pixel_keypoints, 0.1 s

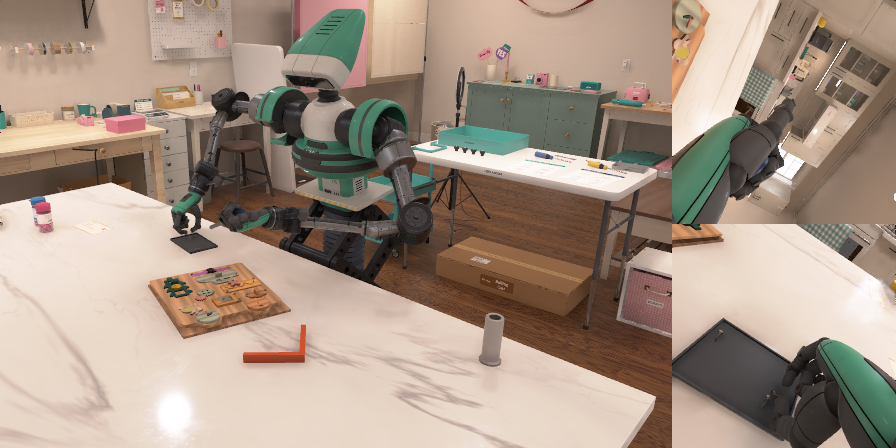R -483 34 1957, 9 97 22, -73 21 -65, 4, tips 18 33 107, 19 61 108, 6 43 75, -10 40 66, -21 39 60. L -282 -64 1477, -64 -66 -39, 47 -74 48, 0, tips 64 -95 80, 22 -37 73, 5 -37 74, -11 -30 66, -28 -39 71. Base. Camera 713, 2 -94 -34

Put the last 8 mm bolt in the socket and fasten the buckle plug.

R346465502357517502348520499t500500500i500500500m500500500r500500500l499500500 L419507500389456500384464500t500500500i500498495m500499494r500498496l500499498 B500500500
